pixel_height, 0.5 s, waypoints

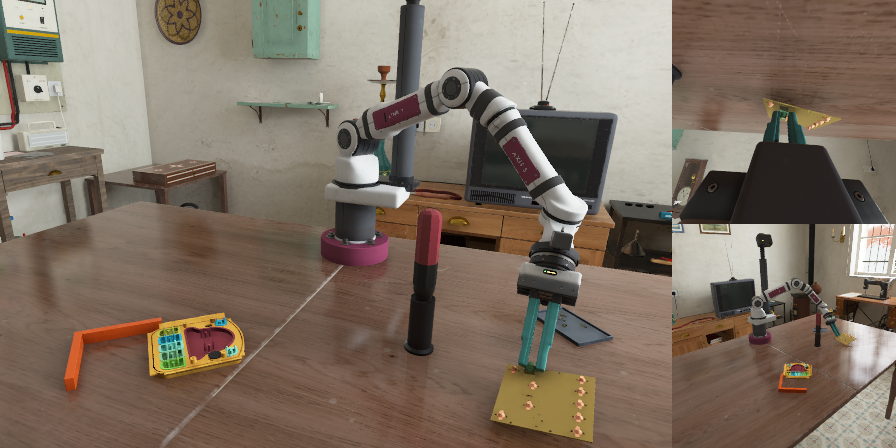R 282 365 544, -35 71 -62, 87 0 -49, 11. Camera 416, 1 30 95, 100 -2 0

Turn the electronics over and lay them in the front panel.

R532359051500501500490
